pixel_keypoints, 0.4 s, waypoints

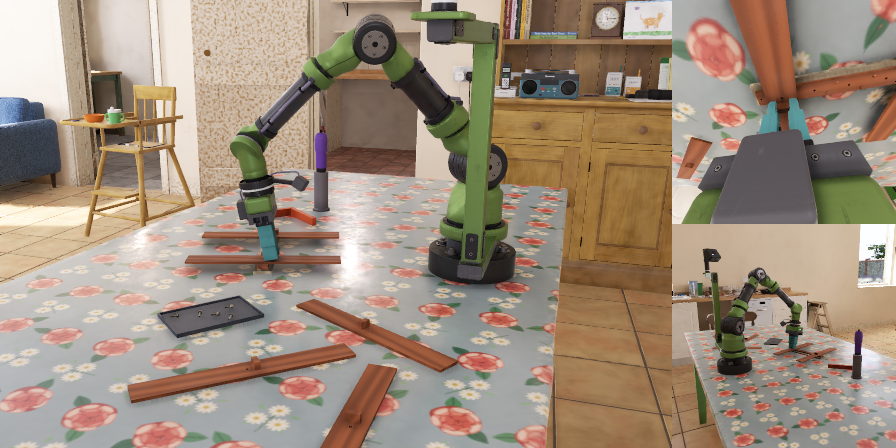R -131 56 1275, 17 95 26, -2 -26 96, 17. Camera 426, 0 -96 -27

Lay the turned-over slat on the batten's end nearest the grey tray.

R423456500434546494435535506
